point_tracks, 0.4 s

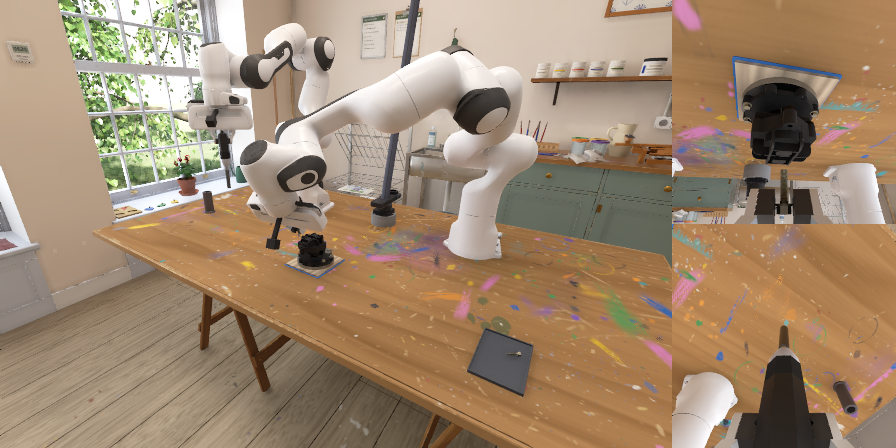R -374 -280 1076, 0 93 37, -100 0 -2, 30. L -107 14 893, 23 59 78, -91 -15 39, 11. Camera 1252, 0 -93 -37
0: (217.7, 100.4, 1.031)
1: (230.1, 138.9, 1.077)
2: (215.0, 139.0, 1.076)
10: (280.2, 200.2, 0.800)
11: (291.3, 227.2, 0.899)
12: (300.9, 228.9, 0.887)

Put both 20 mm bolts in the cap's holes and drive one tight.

0: (217.6, 100.1, 1.031)
1: (225.5, 138.7, 1.076)
2: (219.5, 138.7, 1.076)
10: (283.8, 212.4, 0.831)
11: (295.0, 236.7, 0.930)
12: (301.2, 237.9, 0.922)
